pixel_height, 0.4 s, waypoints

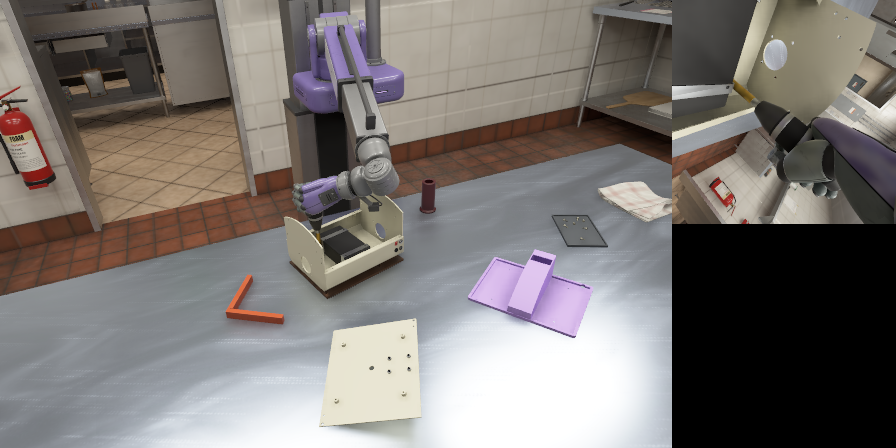R -129 546 995, -62 20 76, -71 26 -65, 0, tips 37 65 102, 19 31 75, 5 29 74, -9 26 68, -19 28 64. Base. Camera 711, -3 53 84, 100 6 0

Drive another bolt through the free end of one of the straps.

R297197164500500500500t497510494i500499477m501501499r500503485l502501500 B500500500
